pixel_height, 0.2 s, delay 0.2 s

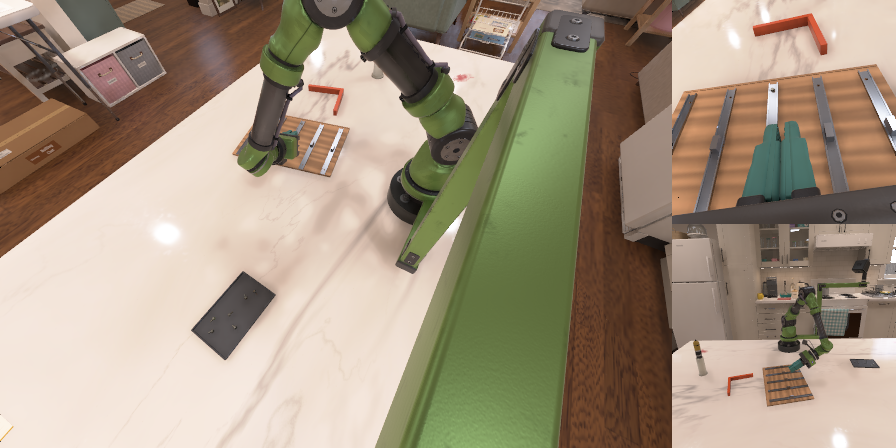R -125 467 556, 19 46 87, 98 0 -22, 5. Camera 530, 0 87 50, 100 0 0

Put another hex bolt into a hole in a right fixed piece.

R289124071457478505497
